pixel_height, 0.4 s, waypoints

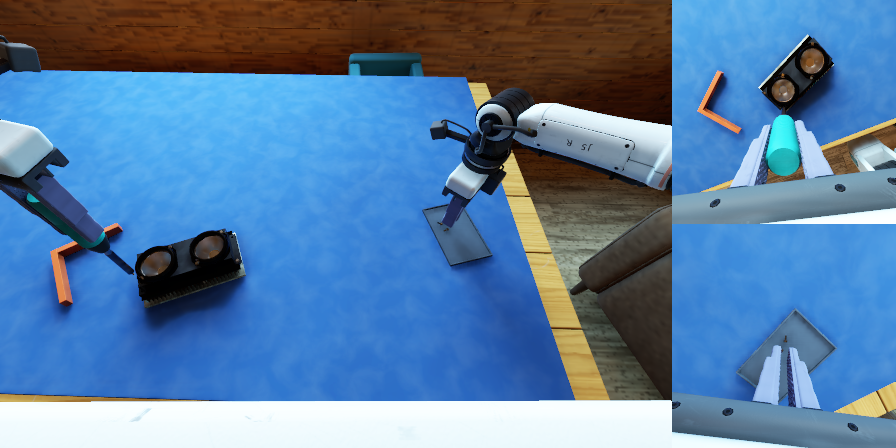R 244 560 395, 0 100 1, 66 0 75, 10. L -353 371 245, 0 100 -1, 96 -1 -28, 33. Base. Head 0 56. Camera 605, 0 83 56, 100 0 0

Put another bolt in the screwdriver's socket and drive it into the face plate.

R451216045500500500500 L085235213500500500467 B500500501
